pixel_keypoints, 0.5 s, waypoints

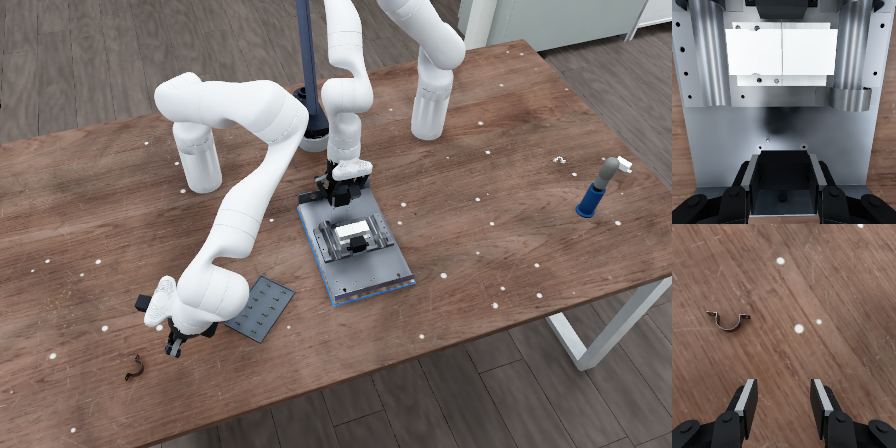R -315 211 1093, -42 36 83, 23 -85 48, 45. L 13 -70 1363, -3 63 78, -95 22 -22, 38. Camera 1096, 1 -62 -78

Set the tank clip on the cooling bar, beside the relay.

R352704536304728498319684505 L505406503495460504513454502
